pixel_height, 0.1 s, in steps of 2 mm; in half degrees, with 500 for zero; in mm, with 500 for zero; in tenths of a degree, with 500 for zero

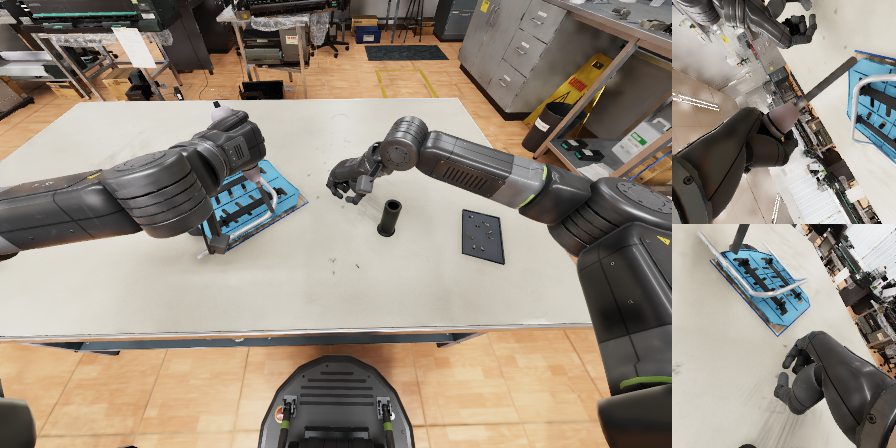R 22 428 386, 0 100 0, -83 0 55, 0, tips 18 36 106, 18 58 108, 7 44 74, -10 40 66, -21 39 59. L -194 244 366, -55 28 79, -83 -8 -55, 0, tips 36 -62 104, 20 -35 71, 5 -34 71, -9 -29 68, -21 -28 66. Base. Camera 1253, 0 81 59, 100 0 0

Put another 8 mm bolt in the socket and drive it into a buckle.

R344200412500496500500t500500500i500500500m500500500r500500500l500500500 L230140504499500500500t499497498i502489484m499489484r498488481l498488481 B500500500
